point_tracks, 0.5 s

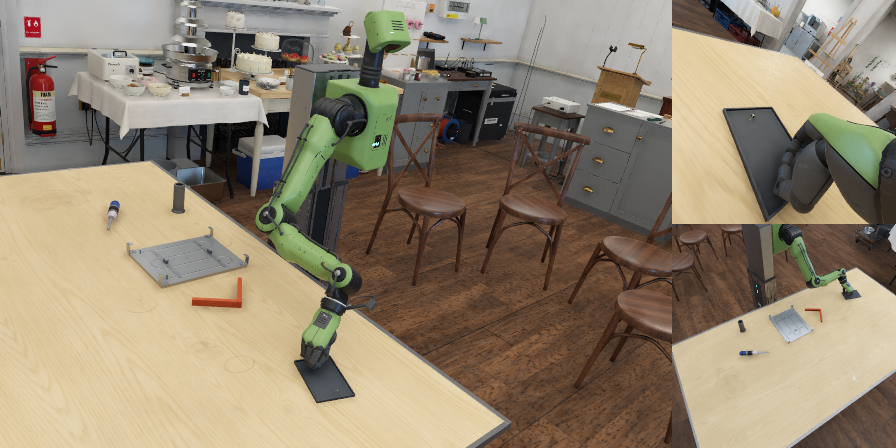R -45 345 1432, -16 92 36, -48 24 -84, 0, tips 18 38 106, 19 51 107, 7 44 67, -10 41 59. Base. Camera 1657, 15 -90 -40
0: (323.7, 323.7, 1.389)
1: (318.2, 364.8, 1.440)
2: (314.0, 368.5, 1.423)
3: (0.018, 0.038, 0.106)
4: (0.019, 0.051, 0.107)
5: (0.007, 0.044, 0.067)
6: (-0.010, 0.041, 0.059)
base: (0.000, 0.000, 0.000)

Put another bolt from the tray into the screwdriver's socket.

0: (325.0, 319.9, 1.388)
1: (318.9, 361.4, 1.438)
2: (314.6, 365.0, 1.421)
3: (0.017, 0.041, 0.104)
4: (0.019, 0.048, 0.106)
5: (0.007, 0.044, 0.064)
6: (-0.010, 0.042, 0.057)
